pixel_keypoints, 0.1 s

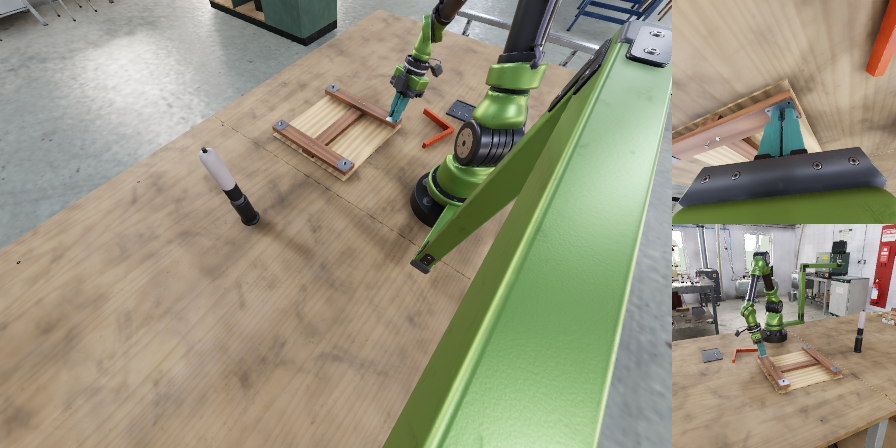R 188 -351 724, -23 59 77, 57 72 -39, 7. Camera 527, 0 -47 -88

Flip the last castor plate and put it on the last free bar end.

R576274501554331505561341498
